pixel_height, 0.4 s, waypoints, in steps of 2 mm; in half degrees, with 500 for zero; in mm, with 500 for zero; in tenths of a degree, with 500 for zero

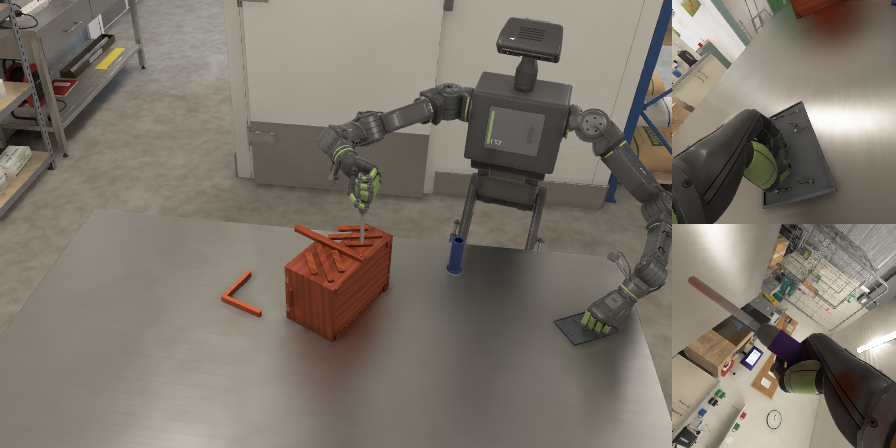R 68 920 1308, -19 14 -97, 98 12 -17, 0, tips 36 63 103, 20 36 70, 6 35 69, -9 32 64, -21 37 55. L 717 1332 1309, -12 99 5, 88 8 48, 0, tips 18 -40 105, 19 -53 107, 6 -44 63, -10 -42 57, -22 -41 51. Base. Camera 2090, 1 60 80, 100 -1 0

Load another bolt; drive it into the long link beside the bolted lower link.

R358203585501500500500t499502500i501508489m499509490r498511488l500501500 L589328379500500500501t500496498i500505498m500500500r500499499l500500500 B500500500
